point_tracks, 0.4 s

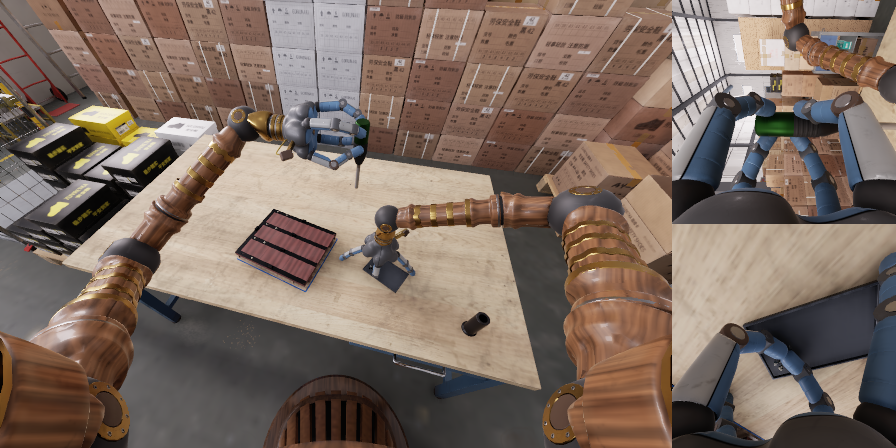R 156 165 945, 0 64 77, -24 75 -62, 0, tips 0 -8 161, 136 0 165, 0 8 162, -136 0 165. L 55 -205 570, 98 14 -11, -14 99 8, 39, tips 0 31 176, 30 2 177, -1 -28 176, -28 -2 176. Base. Head 0 50. Camera 835, 0 -64 -77
0: (379.6, 248.2, 0.853)
1: (375.6, 263.3, 0.951)
2: (374.9, 267.7, 0.939)
3: (0.000, -0.008, 0.161)
4: (0.136, 0.000, 0.165)
5: (0.000, 0.008, 0.162)
6: (-0.136, 0.000, 0.165)
10: (308.6, 130.2, 0.583)
11: (356.6, 148.2, 0.573)
12: (360.2, 122.7, 0.568)
13: (0.000, 0.031, 0.176)
14: (0.030, 0.002, 0.177)
15: (-0.001, -0.028, 0.176)
16: (-0.028, -0.002, 0.176)
base: (0.000, 0.000, 0.000)
head: (0.001, 0.874)

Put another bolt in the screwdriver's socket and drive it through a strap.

0: (380.0, 246.9, 0.847)
1: (375.9, 262.3, 0.945)
2: (375.2, 266.7, 0.933)
3: (0.000, -0.008, 0.162)
4: (0.134, 0.000, 0.167)
5: (0.000, 0.007, 0.161)
6: (-0.134, 0.000, 0.167)
10: (308.7, 130.0, 0.583)
11: (357.1, 144.8, 0.572)
12: (359.8, 125.8, 0.568)
13: (-0.003, 0.010, 0.164)
14: (-0.001, -0.018, 0.156)
15: (0.017, 0.004, 0.156)
16: (0.002, 0.017, 0.157)
head: (-0.002, 0.875)
